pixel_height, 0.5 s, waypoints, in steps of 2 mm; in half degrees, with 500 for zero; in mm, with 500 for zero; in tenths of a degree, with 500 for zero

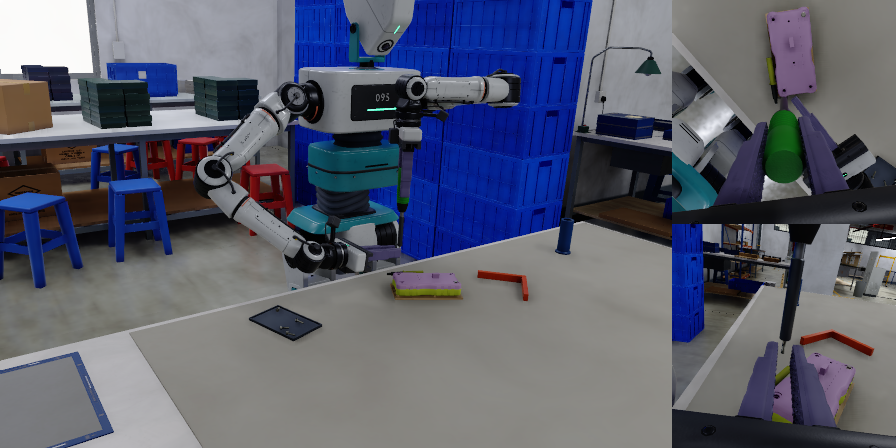R 164 531 1428, 83 13 54, 55 0 -84, 14. L 182 368 1441, -1 100 0, 6 0 -100, 32. Base. Camera 1401, 1 31 95, 100 -3 0

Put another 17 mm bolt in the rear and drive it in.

R371268425483524533495 L402202499500500500468 B500500500
